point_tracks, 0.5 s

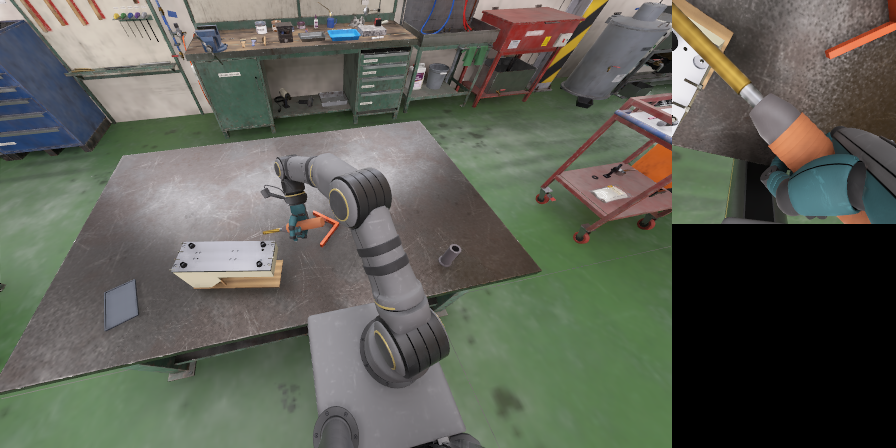R -114 55 659, -8 95 -31, 41 31 86, 0, tips 30 55 85, 16 30 60, 4 29 59. Base. Camera 1549, 0 -59 -81
0: (301.3, 204.1, 0.696)
1: (294.4, 240.9, 0.650)
2: (298.1, 242.5, 0.668)
3: (0.030, 0.055, 0.085)
4: (0.016, 0.030, 0.060)
5: (0.004, 0.029, 0.059)
base: (0.000, 0.000, 0.000)

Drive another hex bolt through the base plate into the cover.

0: (300.1, 197.5, 0.716)
1: (301.2, 234.5, 0.688)
2: (303.6, 235.0, 0.707)
3: (0.029, 0.058, 0.084)
4: (0.018, 0.038, 0.046)
5: (0.005, 0.039, 0.047)
